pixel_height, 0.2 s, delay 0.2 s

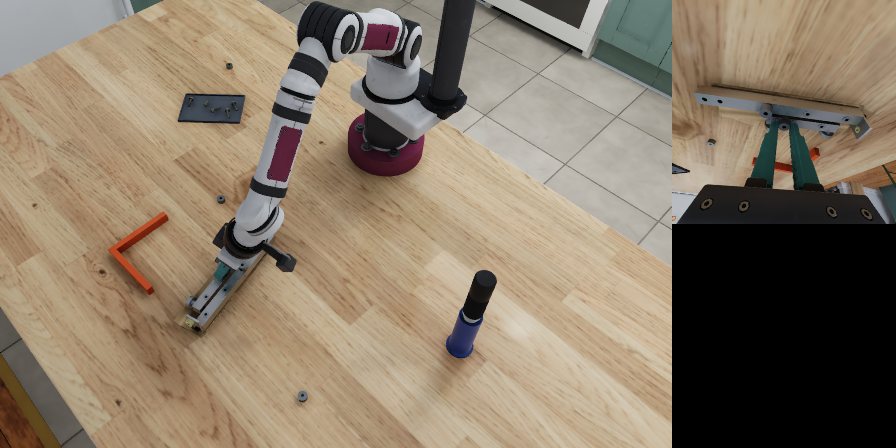R -212 895 565, -39 90 19, -44 0 -90, 16. Camera 940, 0 80 60, 100 0 0

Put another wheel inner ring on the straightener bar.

R223268044500500500515
